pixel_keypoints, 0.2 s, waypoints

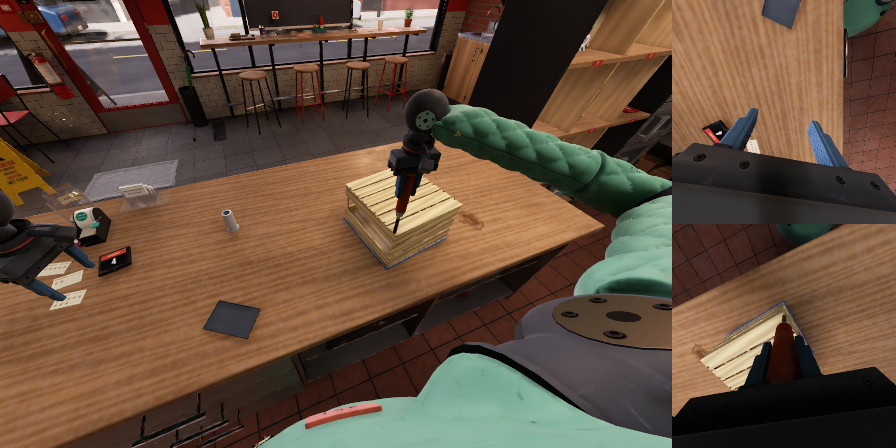R 188 -87 651, 0 70 72, -98 16 -15, 30. L -575 120 526, 0 69 72, -7 72 -69, 70. Base. Head -21 46. Camera 1526, 0 -69 -72

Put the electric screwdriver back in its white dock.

R578390502575450500561452502 L186529500220609500254555500 B500500500
